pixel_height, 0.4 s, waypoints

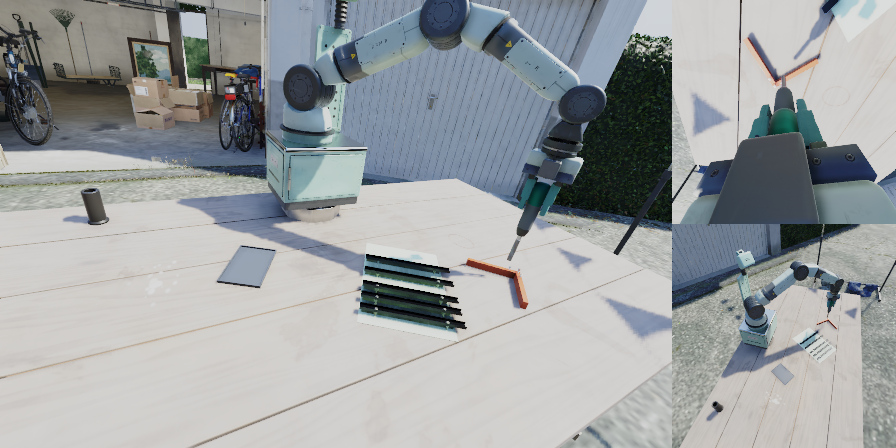R 487 243 639, 0 100 -1, -76 0 65, 34. Camera 451, 5 47 88, 99 -11 0

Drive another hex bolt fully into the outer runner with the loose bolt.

R534211191500500500466
